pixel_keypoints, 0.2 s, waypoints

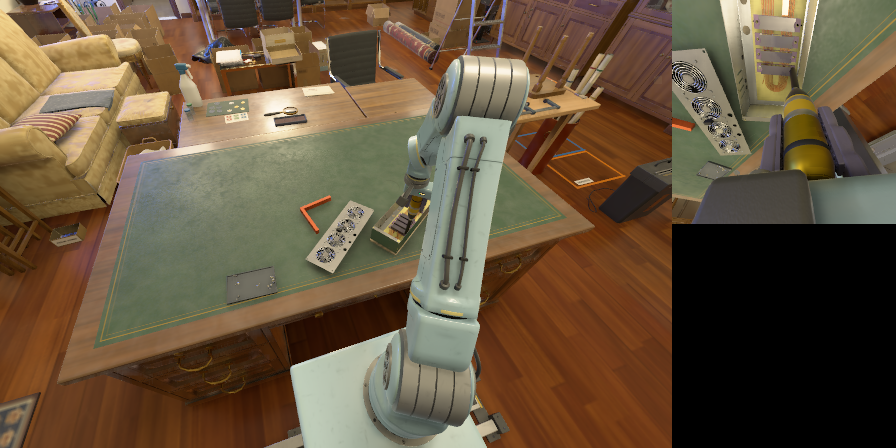R 228 -63 842, 0 65 76, 93 28 -24, 33. Base. Camera 1524, 0 -65 -76

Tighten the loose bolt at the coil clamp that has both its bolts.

R581425503569468499574471508 B500500500
